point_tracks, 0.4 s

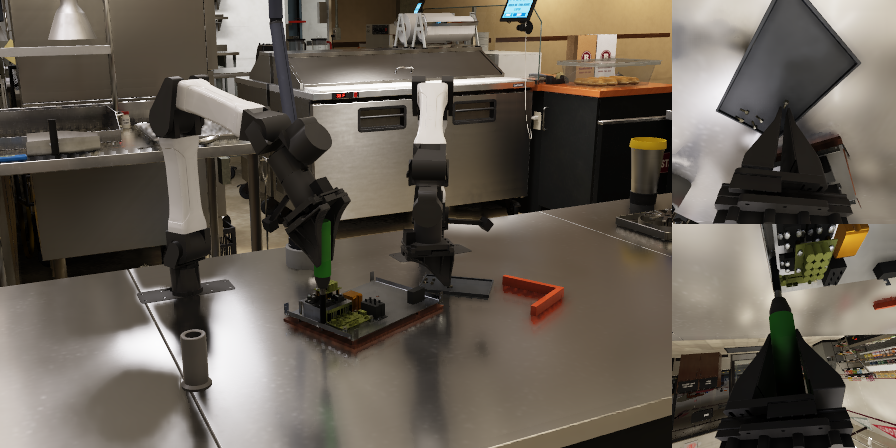R -25 60 1296, 51 85 -15, 61 -23 75, 30. L 233 118 1542, 1 97 26, 15 26 -95, 7. Camera 1307, -2 -96 -26
0: (287.0, 199.7, 1.313)
1: (311.8, 261.0, 1.277)
2: (329.7, 253.3, 1.315)
10: (447.7, 224.1, 1.510)
11: (447.6, 281.3, 1.529)
12: (443.9, 277.0, 1.555)

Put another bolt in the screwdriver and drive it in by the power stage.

0: (287.0, 199.7, 1.313)
1: (313.6, 260.2, 1.280)
2: (327.9, 254.1, 1.311)
10: (448.1, 226.6, 1.511)
11: (448.0, 283.6, 1.531)
12: (444.3, 279.2, 1.557)
